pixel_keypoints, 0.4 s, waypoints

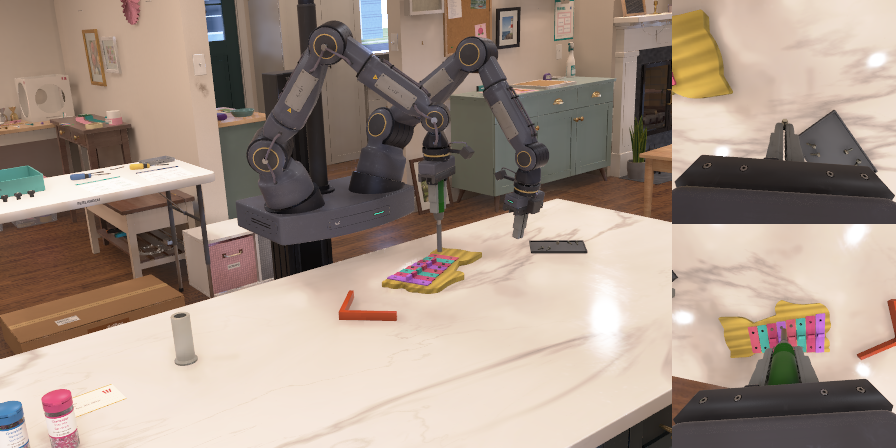R 256 -45 1831, 6 96 28, -57 27 -77, 29. L 500 26 2000, -6 91 41, 80 -20 56, 3. Base. Camera 1434, -7 -96 -28

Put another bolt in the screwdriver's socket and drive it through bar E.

R606375508610443502606447514 L683460489660514487660516487 B500500500
